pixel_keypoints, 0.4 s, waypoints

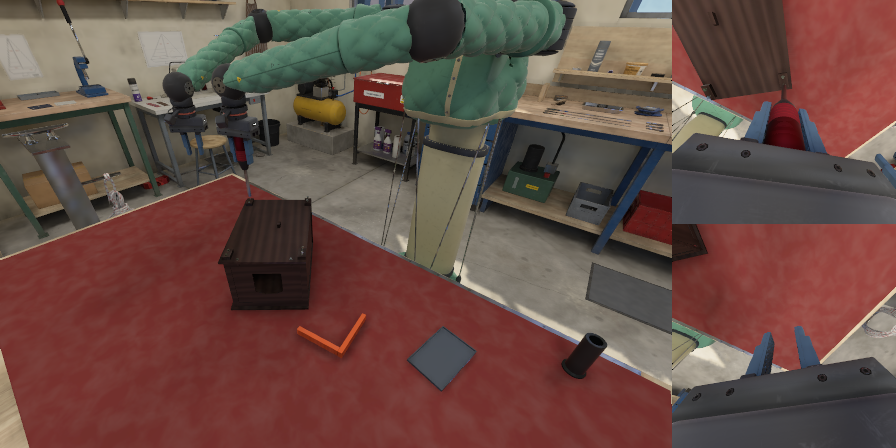R -495 -256 1068, -1 83 56, -100 4 -7, 30. L -276 -195 903, -1 82 57, -94 -20 28, 36. Base. Camera 1434, 1 -83 -56

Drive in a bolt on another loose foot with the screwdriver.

R350338500367390500352390500 L400339500404400494410401505 B500500500
